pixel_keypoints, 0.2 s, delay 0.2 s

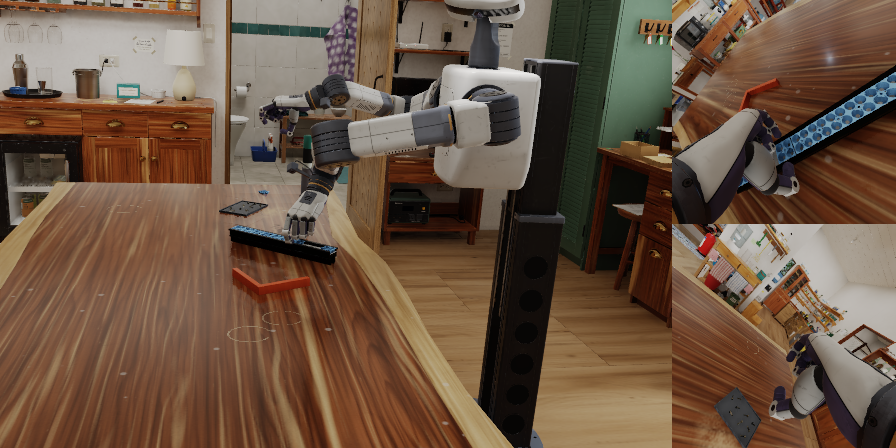R -189 -278 2032, -51 78 35, -86 -46 -21, 26, tips 16 19 106, 17 76 107, 6 44 74, -10 40 66, -21 39 60. L -99 49 1764, -9 95 30, 49 -22 84, 26, tips 17 -18 106, 16 -76 107, 6 -43 74, -10 -40 66, -21 -39 59. Base. Camera 574, 5 -96 -28

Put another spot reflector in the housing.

R455307500443365500428352500t500501500m500500499r500501500l500500500 L464453498466517500455524496t500500500i500500500m500500500r500500499l500500500
